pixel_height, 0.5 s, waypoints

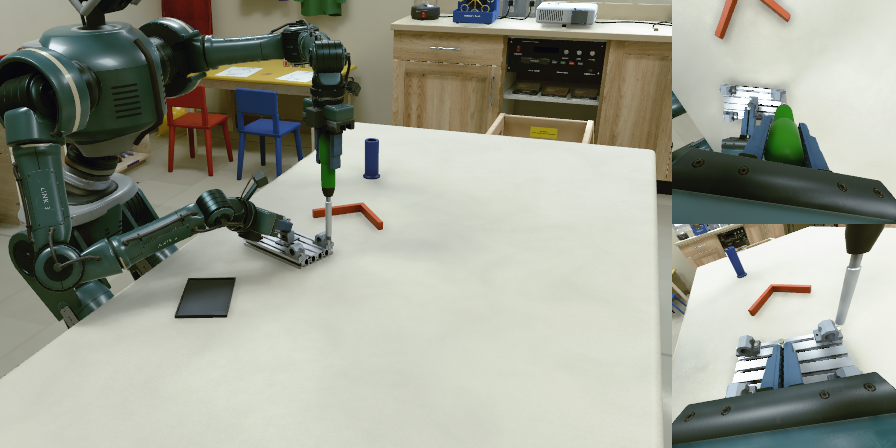R -118 623 1445, 59 46 66, 75 0 -66, 3. L -21 466 1418, -1 100 0, 62 1 -78, 36. Base. Camera 682, 0 39 92, 100 1 0

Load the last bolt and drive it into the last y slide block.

R281219075501499499497 L310127282500500500490
